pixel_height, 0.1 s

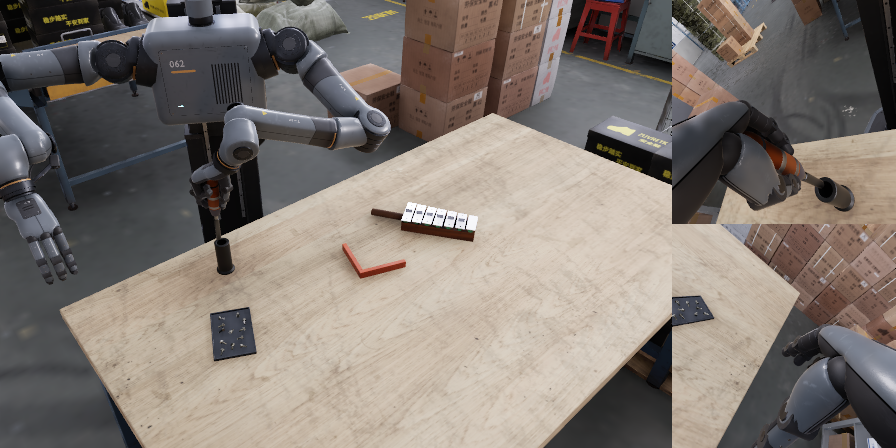R -574 732 890, 0 100 0, 63 0 -77, 96, tips 17 -13 122, 29 106 123, 6 107 125, -18 107 121. L -302 776 1150, 0 100 -1, 94 0 -35, 22, tips 17 -28 123, 25 -66 124, 6 -66 123, -14 -43 56. Base. Camera 991, 0 59 81, 100 1 0

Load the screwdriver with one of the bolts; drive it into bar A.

R056255259t500500500i500500500m500500500r500500500 L214199221500500500485t504468487i499514496m500513495r500500501 B500500500
